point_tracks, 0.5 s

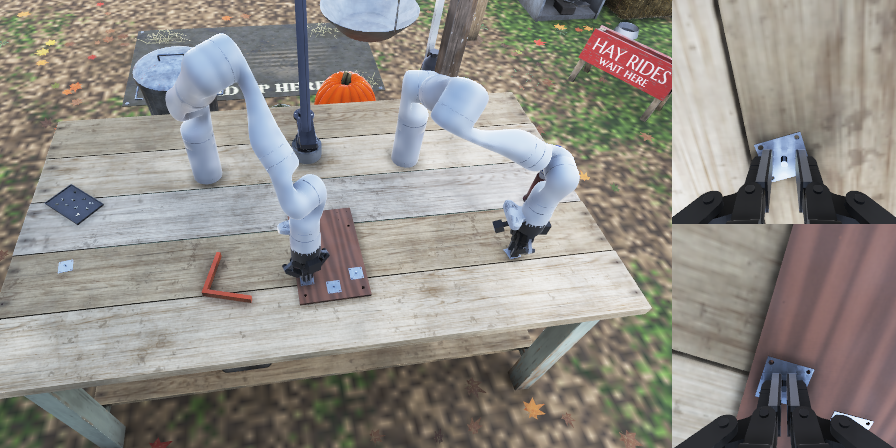R -78 134 1231, -3 62 78, 88 -35 31, 4. L 515 68 1323, -4 62 78, -3 -78 62, 18. Camera 1844, 3 -63 -78
0: (304.6, 246.8, 1.138)
1: (301.6, 274.8, 1.228)
2: (309.7, 271.4, 1.235)
10: (529.7, 220.4, 1.229)
11: (512.6, 241.2, 1.334)
12: (516.1, 252.0, 1.311)

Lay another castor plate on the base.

0: (304.6, 247.7, 1.141)
1: (302.4, 275.2, 1.232)
2: (309.1, 272.3, 1.238)
10: (529.6, 220.6, 1.229)
11: (512.5, 241.4, 1.335)
12: (516.1, 252.2, 1.311)
